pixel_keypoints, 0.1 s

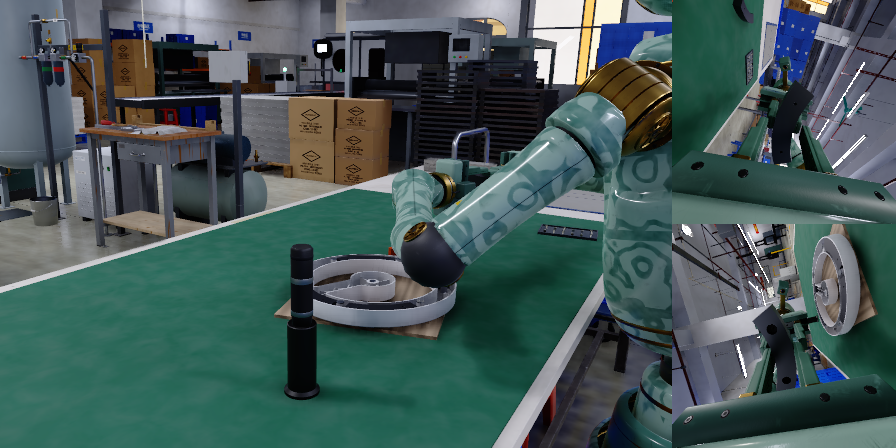R 323 -89 1245, -74 16 -65, -1 97 25, 27. L 299 -84 1225, 75 -14 64, 2 -97 -23, 45. Base. Camera 417, 1 -97 -25

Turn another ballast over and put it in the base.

R681427500651423501650448499 L605447499642429503642447496
